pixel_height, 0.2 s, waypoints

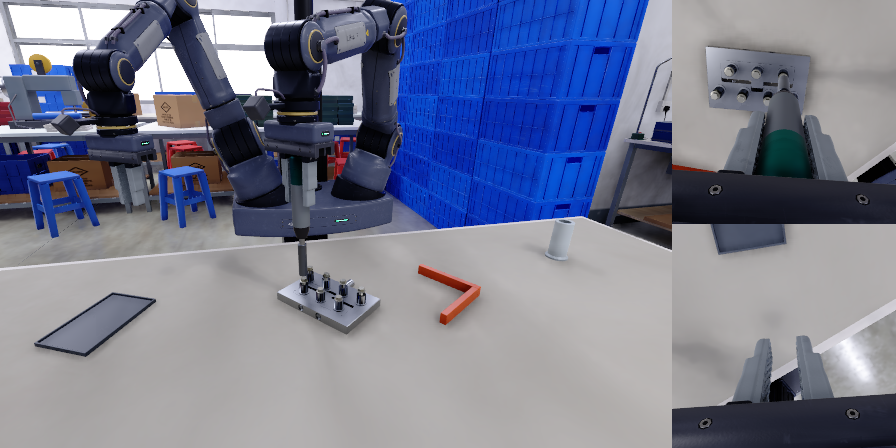R -393 195 641, -1 100 0, -96 -1 29, 20. L -60 166 557, 0 100 0, -79 0 62, 30. Base. Camera 369, 0 36 93, 100 0 0

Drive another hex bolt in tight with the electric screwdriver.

R131197174500500500500 L299197201500500500470 B500500500
